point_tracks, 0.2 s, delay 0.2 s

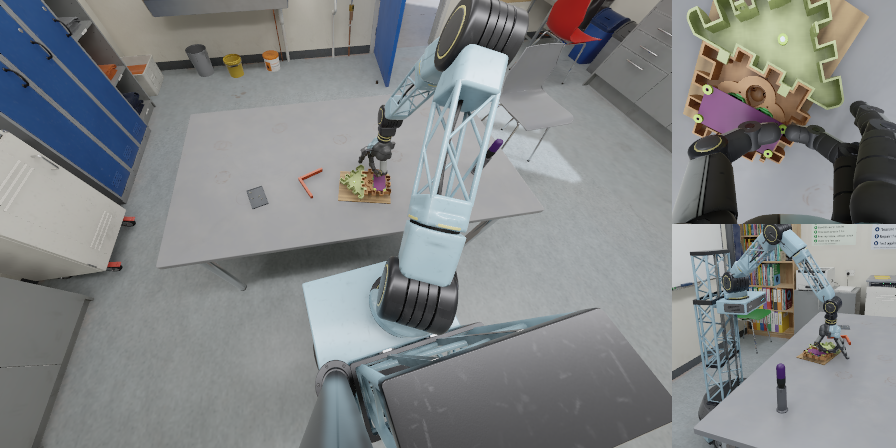R 187 -256 1103, -9 58 81, -37 -78 51, 4, tips 0 -16 158, 30 95 176, 0 11 160, -30 108 170. Base. Camera 885, 0 -48 -88
0: (379.5, 149.6, 1.006)
1: (374.6, 172.0, 1.097)
2: (372.3, 168.7, 1.109)
3: (0.000, -0.016, 0.158)
4: (0.030, 0.095, 0.176)
5: (0.000, 0.011, 0.160)
6: (-0.030, 0.108, 0.170)
base: (0.000, 0.000, 0.000)

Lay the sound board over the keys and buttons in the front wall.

0: (379.3, 150.0, 1.008)
1: (374.2, 172.0, 1.100)
2: (372.4, 169.3, 1.110)
3: (0.000, -0.012, 0.156)
4: (0.030, 0.094, 0.176)
5: (0.000, 0.005, 0.157)
